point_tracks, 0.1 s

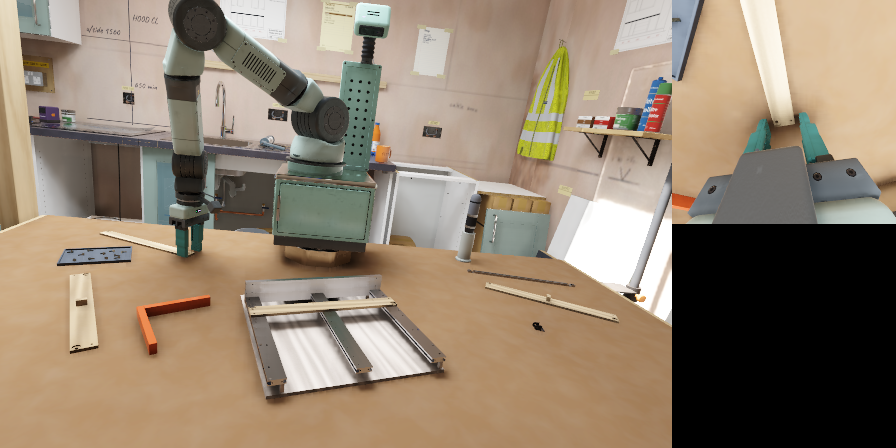R -381 65 1015, -11 96 27, 33 -22 92, 43. Camera 1160, 11 -96 -27
0: (189.1, 203.3, 0.982)
1: (180.3, 251.4, 0.986)
2: (196.7, 244.7, 1.044)

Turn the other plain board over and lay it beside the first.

0: (183.3, 194.3, 0.983)
1: (174.5, 242.5, 0.986)
2: (191.2, 236.2, 1.044)
